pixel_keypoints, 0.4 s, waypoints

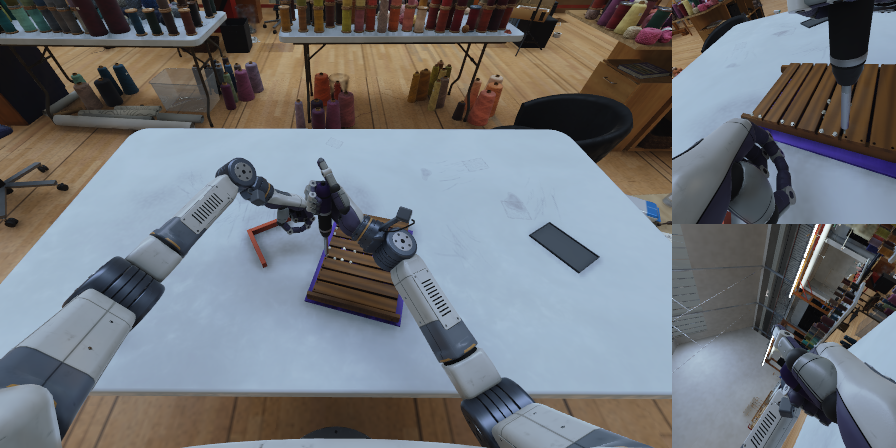R -76 -52 549, -95 -3 -32, -13 -86 49, 0, tips 67 96 78, 21 37 77, 5 36 75, -11 34 72, -29 45 71. L -95 23 762, 17 84 51, -87 37 -31, 0, tips 18 -41 106, 20 -52 107, 7 -45 62, -10 -43 56, -22 -42 51. Base. Head 0 49. Camera 648, 0 -65 -76

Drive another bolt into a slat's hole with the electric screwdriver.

R516465497459466497459454497t497500502i500500495m500502493r500502493l500500499 L453452500t501495497i500505498m500500500r500500500l500500500 B500500500 E501500
